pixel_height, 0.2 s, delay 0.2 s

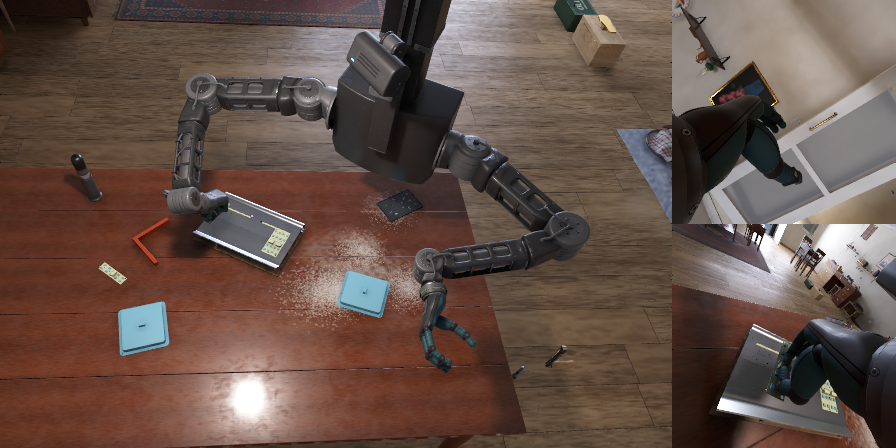R -284 1298 981, 2 100 4, 57 -5 82, 0, tips 18 37 106, 19 55 107, 6 45 63, -10 43 56. L 358 1044 429, 65 0 -76, 76 0 65, 75, tips 15 -2 125, 21 -92 126, 4 -92 125, -12 -92 122. Base. Camera 1419, 6 80 59, 100 -8 0

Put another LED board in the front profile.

R220209115500488500500t501504498i501495497m500500501r500500500 L457353375500500500501t500500500i500500500m500500500r500500500 B500500500
